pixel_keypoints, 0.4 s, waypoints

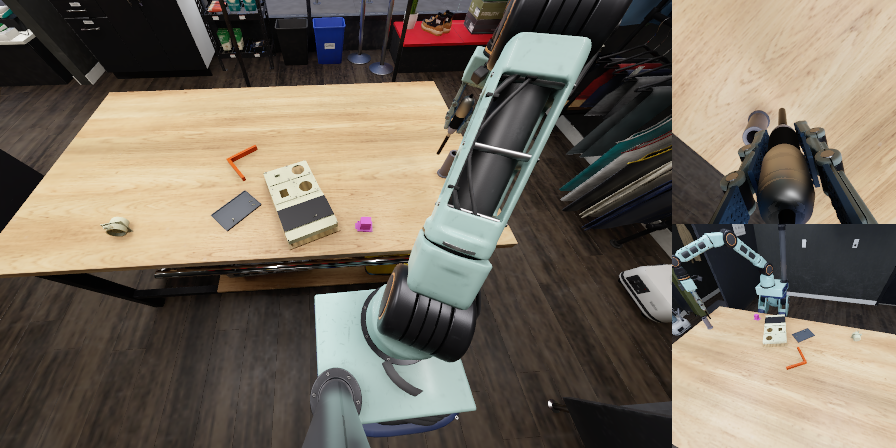R 366 -309 687, -7 49 87, -91 -40 15, 30. Base. Camera 1426, 0 -50 -87

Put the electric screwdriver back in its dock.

R662282489643347491630341492 B500500500
